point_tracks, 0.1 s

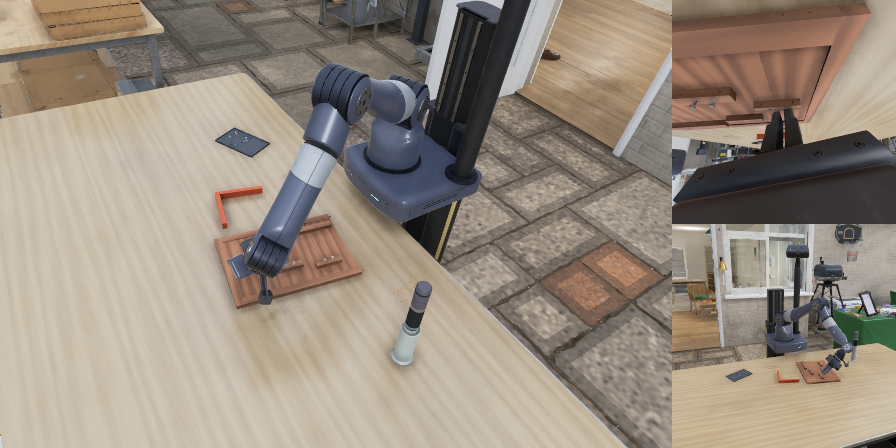R -204 85 1122, -32 11 94, -84 42 -34, 6. Base. Camera 1641, 8 -73 -68
0: (256.9, 257.1, 1.009)
1: (253.1, 257.0, 1.127)
2: (243.2, 261.9, 1.118)
base: (0.000, 0.000, 0.000)

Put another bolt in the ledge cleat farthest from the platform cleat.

0: (256.6, 257.9, 1.011)
1: (251.8, 258.2, 1.127)
2: (244.1, 262.0, 1.120)
